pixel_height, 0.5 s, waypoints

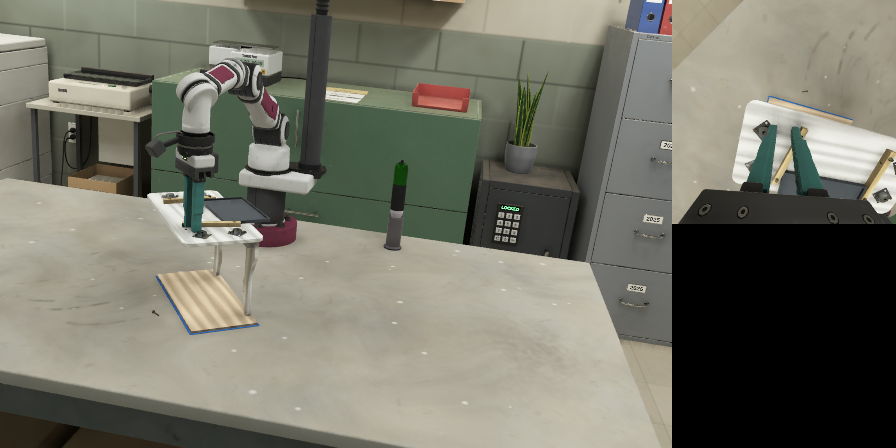R -228 461 1305, -1 100 1, -60 -1 80, 20. Camera 669, 3 32 95, 100 -9 0

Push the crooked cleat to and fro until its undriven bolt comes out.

R192223207499499500508
